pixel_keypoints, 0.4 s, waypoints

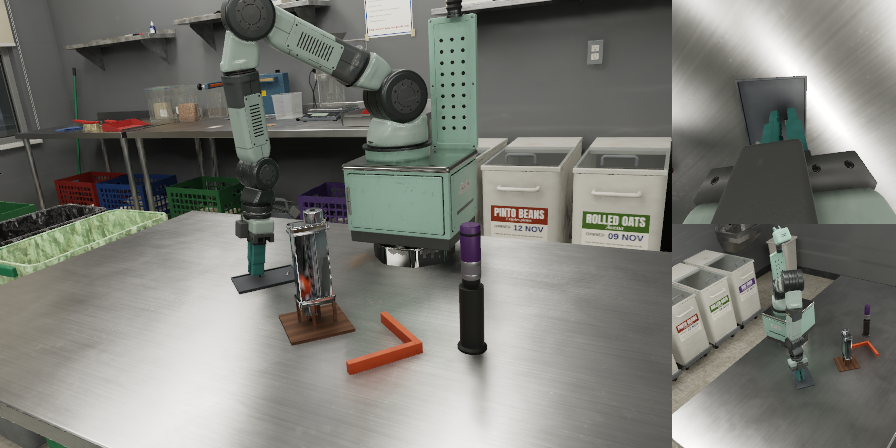R -184 103 1260, -5 97 22, -47 -22 85, 12. Camera 480, -9 -95 -29

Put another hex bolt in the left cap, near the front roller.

R422496502
